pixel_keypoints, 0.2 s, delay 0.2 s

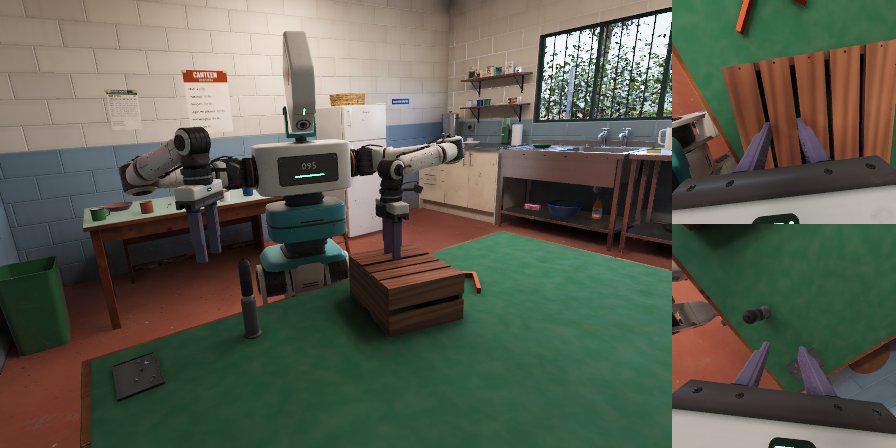R -302 68 903, 5 96 26, -19 27 -94, 53. L 173 90 1169, 6 96 27, 33 23 -92, 46. Base. Camera 555, -5 -96 -26

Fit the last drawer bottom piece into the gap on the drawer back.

R366467500 L554486500561548494549536506
